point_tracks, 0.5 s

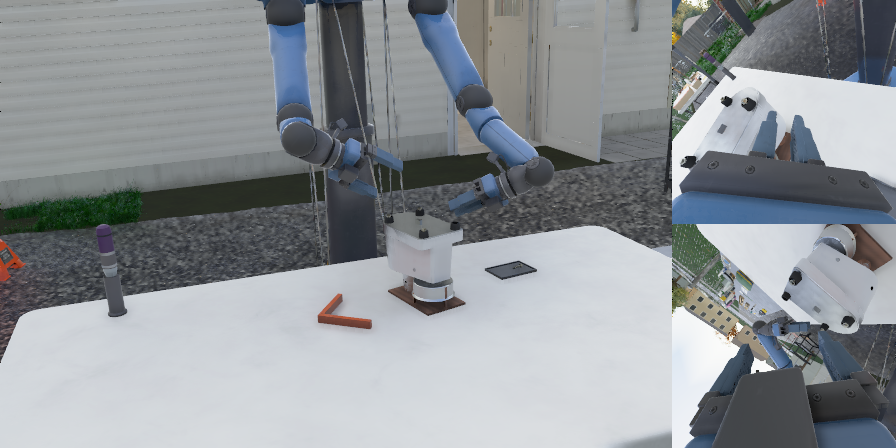R 110 -103 1566, 86 36 37, -52 55 66, 94. L 312 -42 1777, -83 38 40, 54 41 73, 23. Base. Camera 1480, -6 -95 -31
0: (338.4, 157.0, 1.521)
1: (397.7, 162.5, 1.528)
2: (369.6, 192.0, 1.604)
10: (498.5, 187.9, 1.729)
11: (459.0, 210.2, 1.793)
12: (452.1, 203.2, 1.762)
base: (0.000, 0.000, 0.000)

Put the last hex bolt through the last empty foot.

0: (338.3, 156.9, 1.521)
1: (397.6, 162.4, 1.529)
2: (369.6, 191.9, 1.604)
10: (506.7, 193.0, 1.731)
11: (480.7, 224.9, 1.807)
12: (468.3, 215.8, 1.799)
